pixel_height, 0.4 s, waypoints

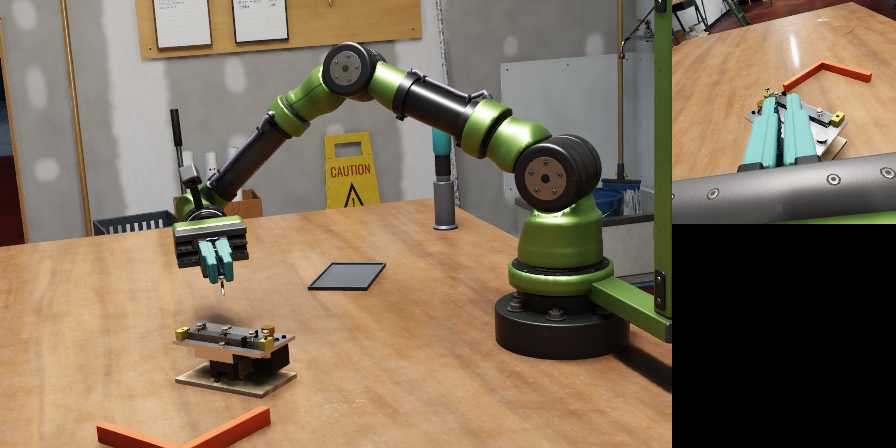R -169 333 1280, 23 16 -96, -97 1 -23, 8. Camera 455, -1 22 98, 100 7 0

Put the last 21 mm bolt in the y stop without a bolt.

R194285112500500500492
